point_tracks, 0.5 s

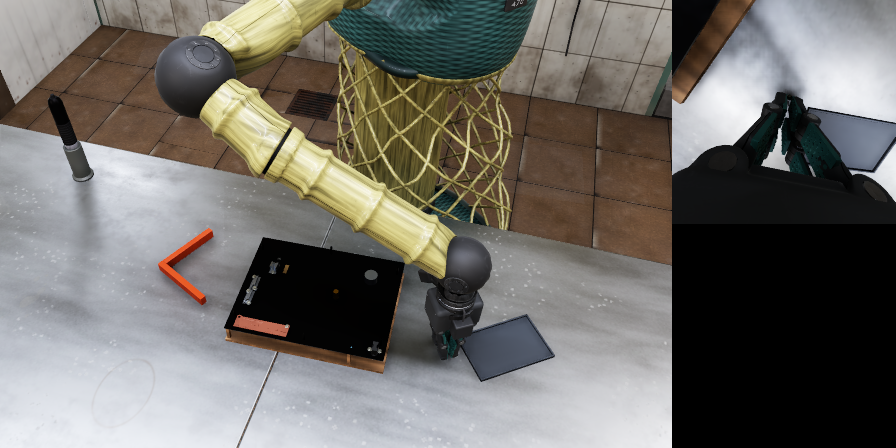R 195 211 1148, 2 64 76, 97 -20 15, 6. Base. Camera 1762, 0 -69 -73
0: (452.6, 304.2, 1.056)
1: (437.5, 342.7, 1.146)
2: (451.3, 339.3, 1.149)
base: (0.000, 0.000, 0.000)

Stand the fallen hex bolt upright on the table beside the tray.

0: (452.7, 304.2, 1.056)
1: (435.7, 343.1, 1.145)
2: (453.4, 338.9, 1.150)
